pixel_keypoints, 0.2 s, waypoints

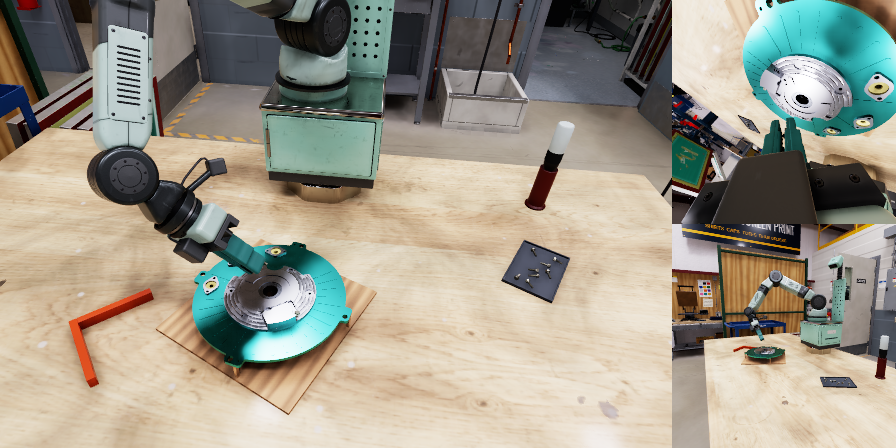R -131 60 667, 62 54 56, -71 10 69, 8. Camera 600, 3 -78 -62

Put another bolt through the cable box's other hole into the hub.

R359491494421560503415557496
